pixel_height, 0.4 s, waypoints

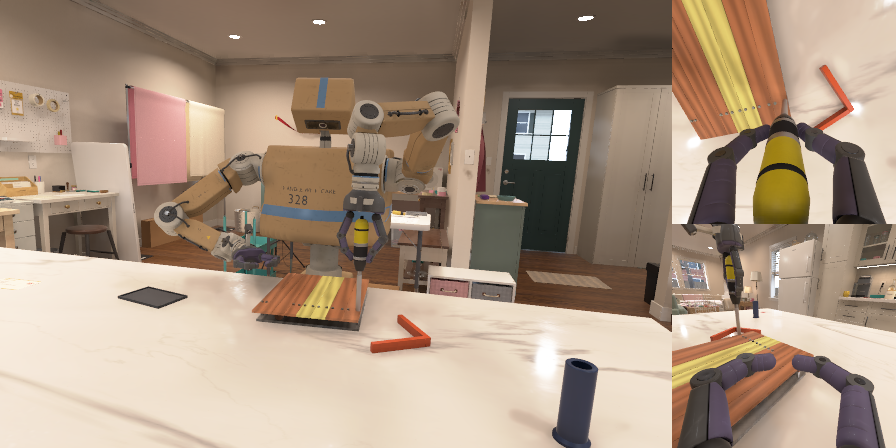R -176 275 1006, 52 2 -86, -86 0 -52, 16, tips 0 -17 130, 0 16 130. L 62 209 882, -2 100 -2, 94 1 -33, 25, tips 0 21 146, 0 -21 146. Base. Camera 378, 1 16 99, 100 -4 0

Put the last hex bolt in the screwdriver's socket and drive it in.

R262265103500500500499t500500500i500500500 L360255167500501500485t500477490i500534482 B500500500
